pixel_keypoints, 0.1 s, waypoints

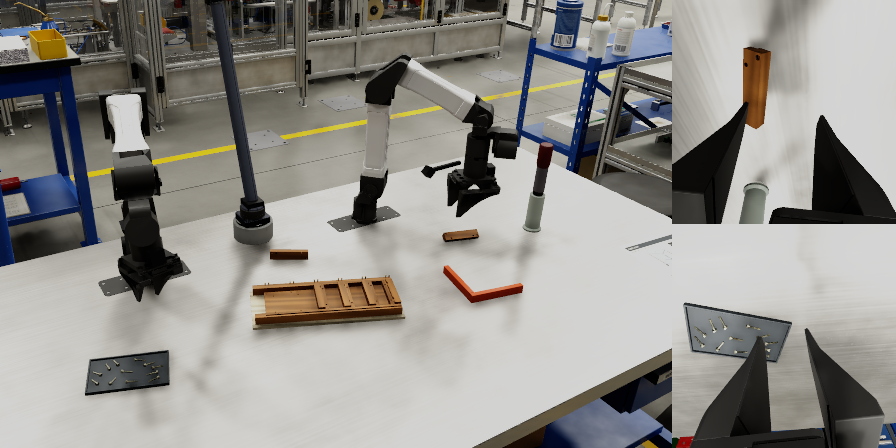R -367 133 1344, 9 93 35, 78 -29 56, 36. L 303 -42 1770, -2 88 47, -20 -47 86, 60. Camera 873, 2 -88 -48

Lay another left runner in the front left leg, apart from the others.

R300515501298608501325593500 L621412501611465503624488499
